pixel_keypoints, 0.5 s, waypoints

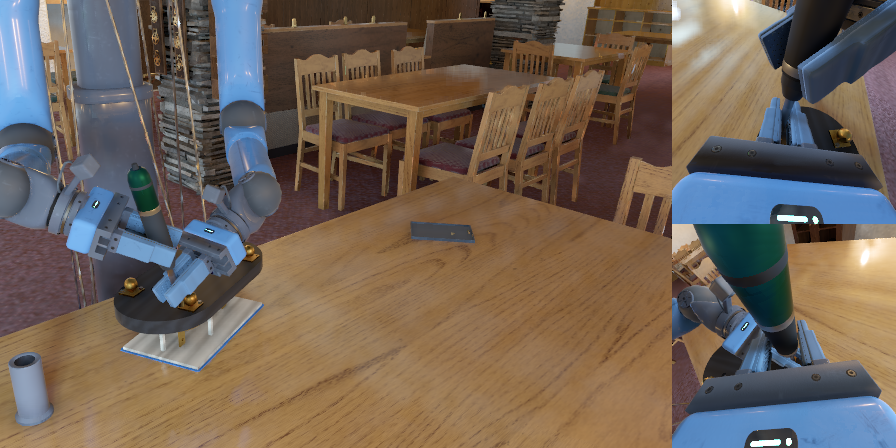R -235 31 854, 90 35 26, 4 54 -84, 38. L -243 100 883, -52 67 -53, -83 -25 49, 14. Base. Camera 573, 3 -92 -38

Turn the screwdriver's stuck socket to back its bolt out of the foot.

R247486500337515498329548503 L376516505329602492340606502 B500500500
